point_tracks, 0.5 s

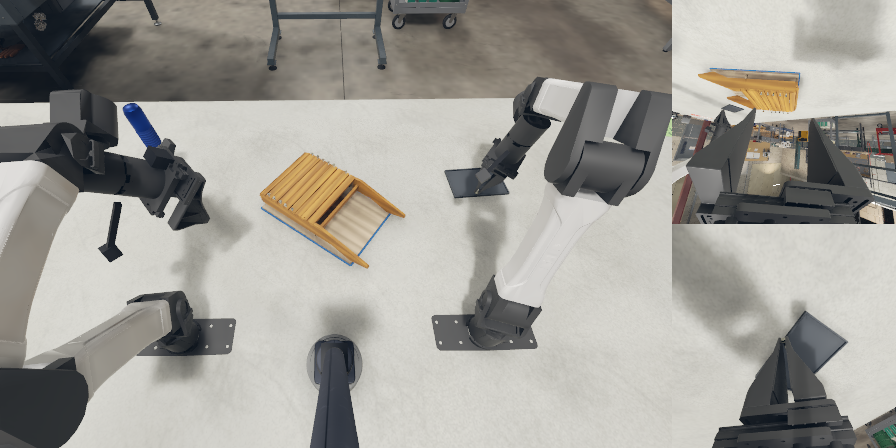R 355 -85 756, -11 51 85, -78 -58 24, 6. L -262 -30 560, 47 3 88, -67 -64 38, 70. Camera 1392, 0 -55 -84
0: (506.7, 155.1, 0.654)
1: (482.7, 191.6, 0.753)
2: (473.5, 186.0, 0.759)
10: (121.1, 200.3, 0.455)
11: (180.7, 192.0, 0.577)
12: (204.7, 222.1, 0.543)

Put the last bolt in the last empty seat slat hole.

0: (520.6, 162.2, 0.636)
1: (494.2, 197.0, 0.738)
2: (490.2, 190.3, 0.747)
10: (121.1, 200.3, 0.455)
11: (180.7, 191.9, 0.577)
12: (204.6, 222.1, 0.543)
